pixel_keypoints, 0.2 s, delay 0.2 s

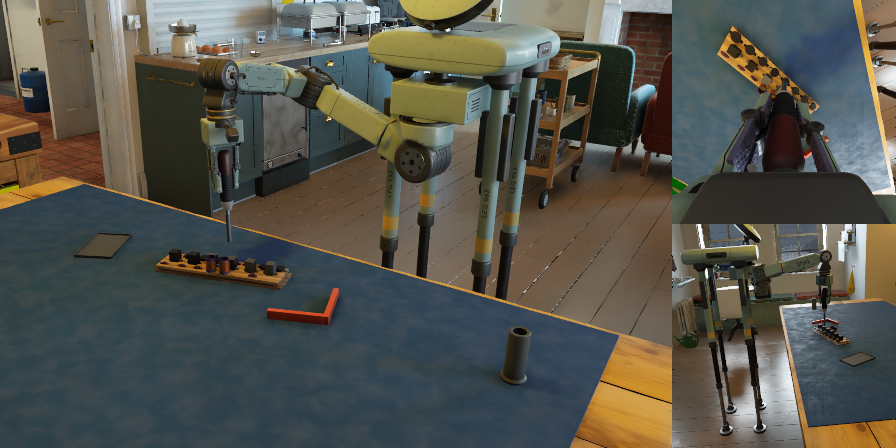R -256 -99 1533, 0 93 37, 89 -17 42, 30. Base. Camera 707, 2 -93 -37

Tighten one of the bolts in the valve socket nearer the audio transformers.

R382374509380449513388447504 B500500500
